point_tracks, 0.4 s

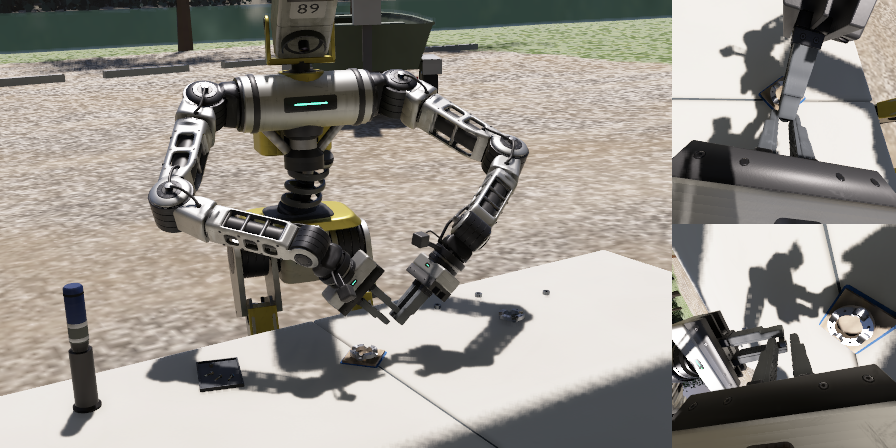R 98 166 1562, 69 61 39, -66 76 -1, 18. L 120 172 1571, -65 76 0, -29 -25 92, 15. Base. Camera 1435, -3 -96 -27
0: (342.9, 274.1, 1.516)
1: (393.5, 303.7, 1.562)
2: (380.3, 318.9, 1.562)
10: (439.6, 266.1, 1.571)
11: (394.9, 310.8, 1.587)
12: (401.6, 317.3, 1.555)
base: (0.000, 0.000, 0.000)

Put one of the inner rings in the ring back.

0: (343.5, 273.9, 1.515)
1: (390.6, 307.3, 1.562)
2: (383.6, 315.3, 1.562)
10: (439.6, 266.1, 1.571)
11: (395.5, 311.4, 1.584)
12: (401.0, 316.7, 1.558)
